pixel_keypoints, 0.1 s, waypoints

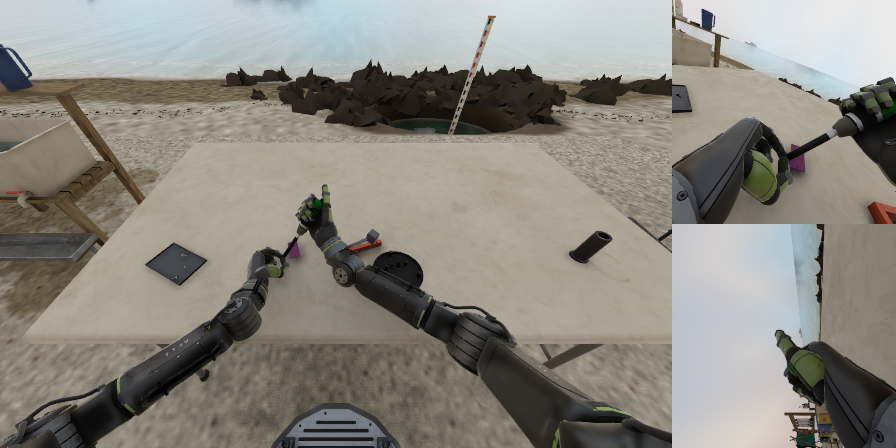R -93 -67 597, -69 -61 -38, -1 -51 86, 0, tips 65 95 80, 22 45 80, 5 35 69, -11 32 67, -29 47 75. L -145 97 672, 56 -9 82, 69 60 -41, 0, tips 17 -41 105, 19 -54 107, 7 -45 63, -10 -43 56, -22 -42 51. Base. Head 0 45. Camera 585, 0 -71 -71

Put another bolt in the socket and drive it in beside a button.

R495502499463460500464456500t499500500i500500499m500500499r500501499l500501500 L412563499450552498446545499t502496498i500504498m500501501r500500500l500500500 B500500500 E501500
